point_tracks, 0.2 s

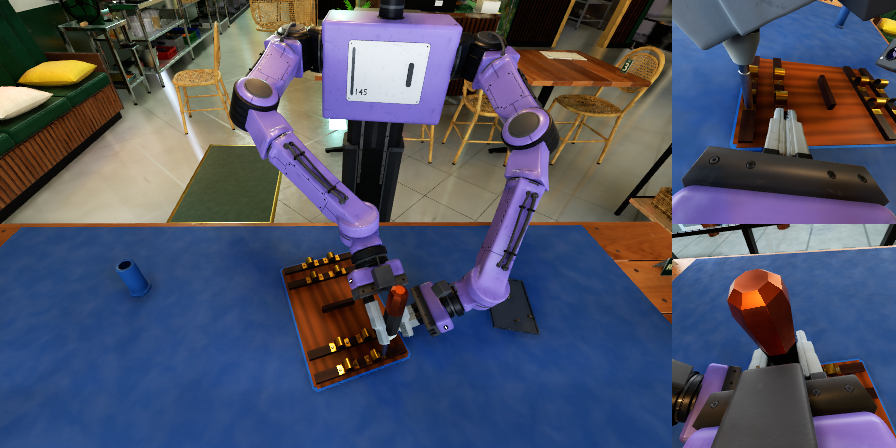R 103 192 546, 28 92 -27, -94 21 -27, 35. L 112 217 662, -88 43 19, -17 -67 72, 5. Base. Camera 634, 2 -74 -68
0: (371.9, 266.8, 0.579)
1: (407.3, 327.2, 0.553)
2: (379.5, 336.8, 0.538)
10: (440.7, 302.9, 0.640)
11: (385.9, 319.3, 0.671)
12: (389.3, 329.6, 0.654)
base: (0.000, 0.000, 0.000)

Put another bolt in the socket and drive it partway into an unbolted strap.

0: (372.1, 266.8, 0.577)
1: (405.1, 328.1, 0.552)
2: (381.8, 336.1, 0.540)
10: (440.0, 304.1, 0.643)
11: (385.4, 319.8, 0.676)
12: (389.1, 331.3, 0.656)
